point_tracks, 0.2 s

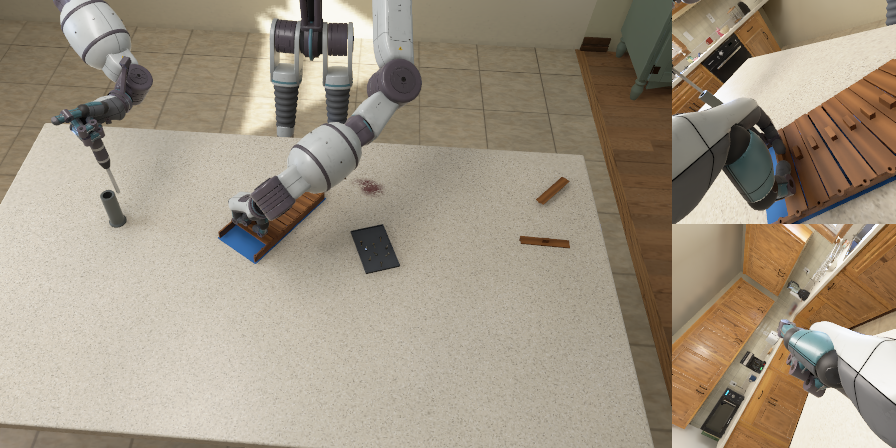R -564 -185 1465, 33 73 -60, -95 25 -21, 0, tips 71 123 96, 33 57 70, 7 45 70. L -234 13 1720, -2 64 77, 80 48 -37, 5, tips 25 -39 133, 27 -72 135, 9 -56 79. Base. Camera 1376, 1 -63 -77
0: (88.0, 111.4, 1.536)
1: (97.1, 142.9, 1.467)
2: (88.3, 144.7, 1.462)
3: (0.071, 0.123, 0.096)
4: (0.033, 0.057, 0.070)
5: (0.007, 0.045, 0.070)
10: (245.8, 198.1, 1.628)
11: (252.8, 229.8, 1.716)
12: (246.1, 225.5, 1.725)
13: (0.025, -0.039, 0.133)
14: (0.027, -0.072, 0.135)
15: (0.009, -0.056, 0.079)
base: (0.000, 0.000, 0.000)

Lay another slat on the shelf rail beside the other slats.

0: (87.9, 111.1, 1.535)
1: (97.1, 142.7, 1.467)
2: (88.3, 144.6, 1.462)
4: (0.033, 0.059, 0.069)
5: (0.008, 0.048, 0.068)
10: (246.2, 198.1, 1.628)
11: (252.5, 229.4, 1.717)
12: (247.1, 225.9, 1.724)
13: (0.025, -0.044, 0.132)
14: (0.028, -0.067, 0.133)
